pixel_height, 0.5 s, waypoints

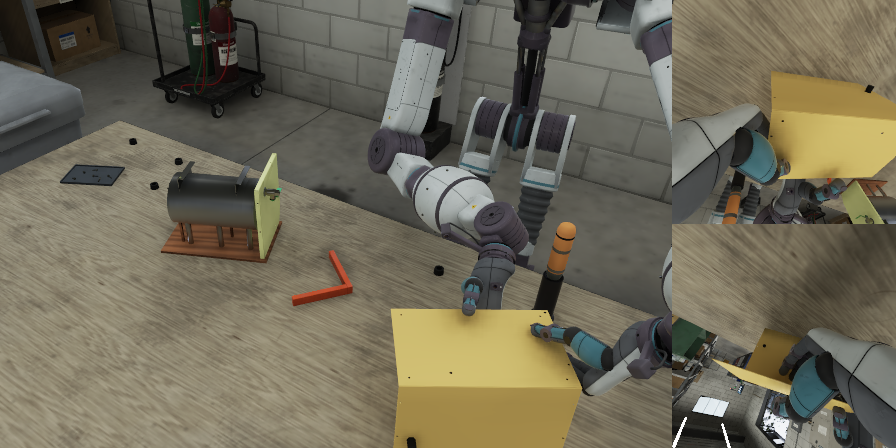R 215 680 665, -37 -38 -85, 1 91 -41, 40, tips 21 28 153, 30 88 155, 6 88 154. L 322 675 637, -63 16 76, -17 -98 7, 0, tips 19 -51 152, 25 -65 153, 6 -68 154. Base. Camera 856, 0 58 81, 100 0 0

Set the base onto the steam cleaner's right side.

R467327175500500500492t500505500i500495500m500495500 L539335181500500500500t505473488i503518492m501515492 B500500500
